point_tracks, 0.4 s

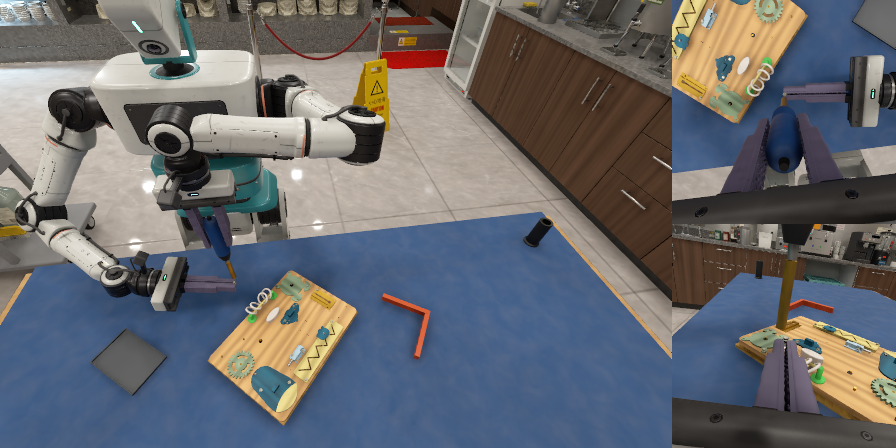R -269 157 772, 98 8 19, 7 74 -67, 2. L -254 34 648, -2 68 73, -99 11 -12, 32. Base. Camera 768, 2 -68 -73
0: (179.7, 282.4, 0.750)
1: (230.8, 280.6, 0.780)
2: (229.4, 288.0, 0.765)
10: (199.8, 197.6, 0.560)
11: (204.6, 240.2, 0.645)
12: (229.6, 237.5, 0.651)
base: (0.000, 0.000, 0.000)

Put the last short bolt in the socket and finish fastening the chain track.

0: (179.6, 282.2, 0.749)
1: (230.6, 280.7, 0.778)
2: (229.4, 287.5, 0.765)
10: (199.0, 202.7, 0.559)
11: (206.2, 244.4, 0.645)
12: (226.7, 242.1, 0.650)
